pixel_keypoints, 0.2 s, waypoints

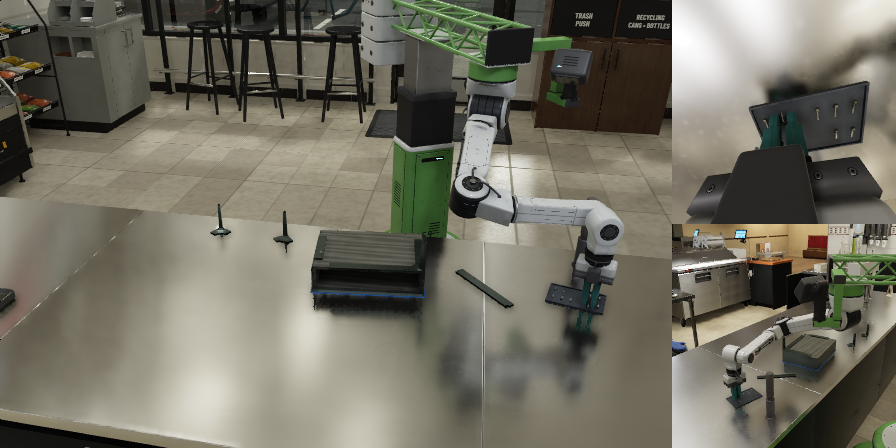R 678 204 1682, 1 89 46, -87 -22 43, 11. Base. Camera 965, -1 -89 -45

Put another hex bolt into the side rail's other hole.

R758556501756616501744612501 B500500500
